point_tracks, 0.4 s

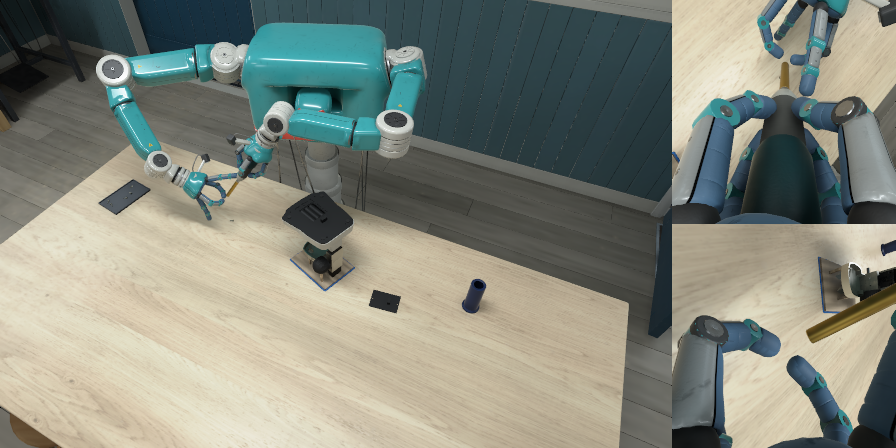R -344 -76 1373, 82 44 36, 1 61 -79, 12, tips 0 -13 111, 96 0 109, 0 13 111, -93 0 112. L -259 -156 1272, -54 53 65, -75 -65 -9, 22, tips 0 17 123, 17 0 123, 0 -19 122, -19 0 122. Base. Camera 1079, -1 -67 -74
0: (187.1, 179.9, 1.330)
1: (224.6, 195.5, 1.386)
2: (222.8, 201.4, 1.360)
3: (0.000, -0.013, 0.111)
4: (0.096, 0.000, 0.109)
5: (0.000, 0.013, 0.111)
6: (-0.093, 0.000, 0.112)
10: (262.8, 141.4, 1.194)
11: (238.8, 163.6, 1.270)
12: (250.2, 173.5, 1.274)
13: (0.000, 0.017, 0.123)
14: (0.017, 0.000, 0.123)
15: (0.000, -0.019, 0.122)
16: (-0.019, 0.000, 0.122)
base: (0.000, 0.000, 0.000)

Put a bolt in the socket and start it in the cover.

0: (185.8, 179.2, 1.329)
1: (223.4, 194.9, 1.385)
2: (221.5, 200.8, 1.359)
5: (0.000, 0.013, 0.112)
6: (-0.096, 0.000, 0.109)
10: (264.5, 138.9, 1.188)
11: (242.2, 163.1, 1.265)
12: (249.7, 169.6, 1.268)
13: (0.002, -0.007, 0.109)
14: (-0.017, 0.001, 0.098)
15: (0.007, 0.012, 0.101)
16: (0.009, 0.001, 0.104)
